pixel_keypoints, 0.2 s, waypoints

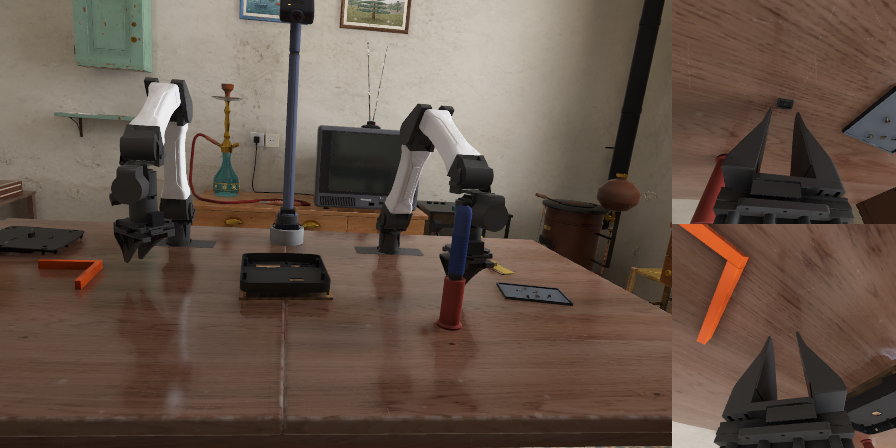R -450 71 1040, -6 97 24, 55 -17 82, 31. L 274 131 1069, 0 98 18, 98 -4 19, 30. Camera 386, 7 -97 -23

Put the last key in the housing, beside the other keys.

R295467500288550500308542500 L620508500628584500608586500
